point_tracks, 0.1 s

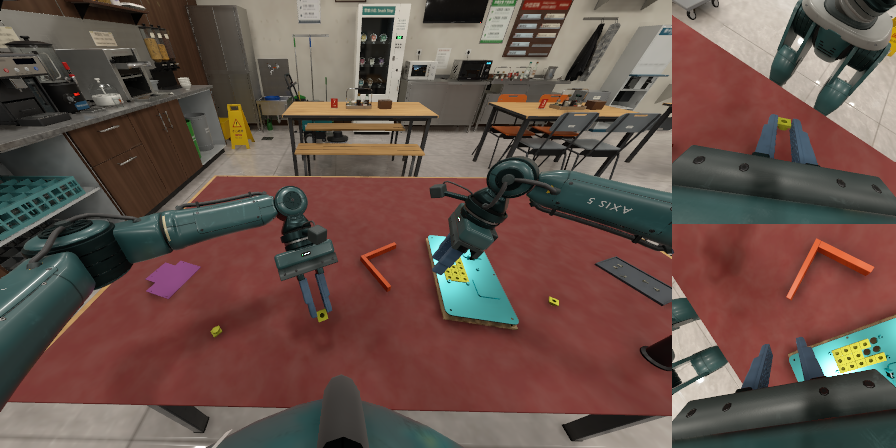R 223 81 482, -30 76 58, 34 -48 80, 34. L -31 160 429, 29 95 -6, -92 26 -30, 19. Base. Camera 517, 0 -79 -61
0: (475.4, 217.8, 0.413)
1: (438.9, 269.0, 0.460)
2: (438.1, 253.3, 0.504)
10: (301.2, 246.4, 0.437)
11: (309.3, 310.4, 0.423)
12: (328.2, 302.9, 0.435)
base: (0.000, 0.000, 0.000)

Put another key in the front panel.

0: (472.7, 215.1, 0.383)
1: (428.8, 268.0, 0.429)
2: (429.9, 252.7, 0.473)
10: (310.4, 239.2, 0.444)
11: (329.5, 299.9, 0.423)
12: (343.7, 291.3, 0.439)
